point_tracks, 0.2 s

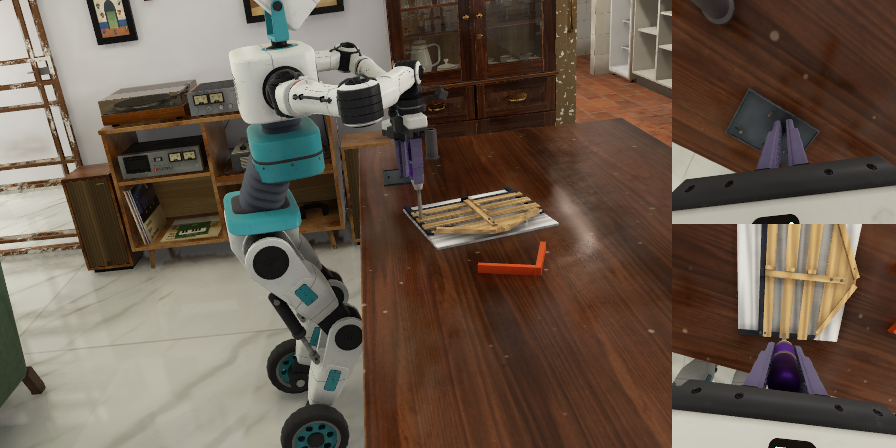R 203 -120 1639, 13 92 37, 14 35 -93, 35. L 219 -164 2063, 12 92 37, 62 22 -75, 9. Base. Camera 663, -13 -92 -37
0: (411.3, 129.1, 1.595)
1: (412.7, 172.3, 1.664)
2: (418.2, 178.5, 1.613)
10: (400.6, 134.9, 2.018)
11: (407.1, 172.2, 2.052)
12: (400.7, 170.8, 2.074)
base: (0.000, 0.000, 0.000)

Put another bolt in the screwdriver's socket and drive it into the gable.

0: (411.1, 130.0, 1.595)
1: (414.4, 175.0, 1.649)
2: (416.5, 177.3, 1.630)
10: (400.5, 136.1, 2.020)
11: (408.1, 173.7, 2.050)
12: (399.5, 171.6, 2.080)
